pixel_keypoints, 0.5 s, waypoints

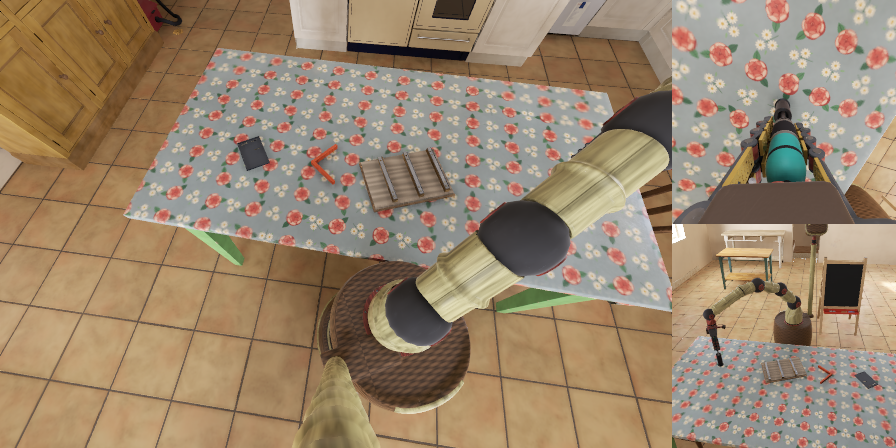R 773 -185 816, 0 42 91, 22 88 -41, 34. Base. Camera 1624, 0 -40 -91

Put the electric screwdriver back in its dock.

R769382543733417528736424546 B500500500
